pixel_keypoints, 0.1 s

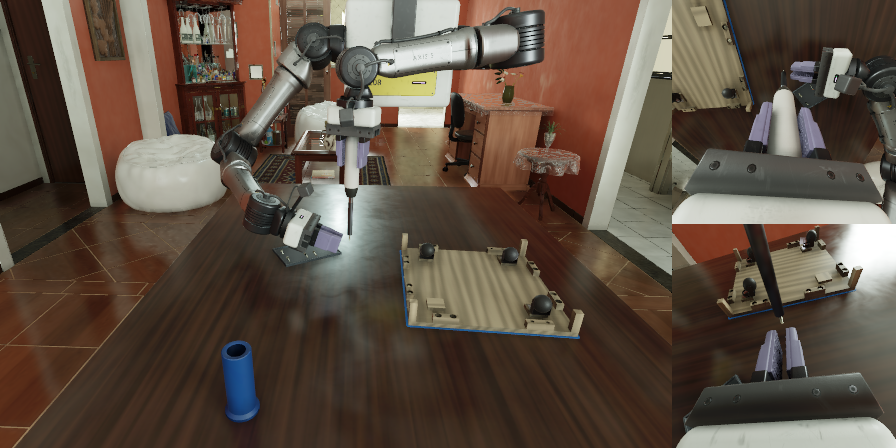R -3 39 898, 93 36 -3, -17 38 -91, 9. L 33 -129 820, -3 93 37, -94 -15 32, 30. Base. Camera 466, 1 -92 -39

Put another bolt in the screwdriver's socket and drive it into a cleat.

R439490479490517507490527500 L520309500512401494522403505 B500500500
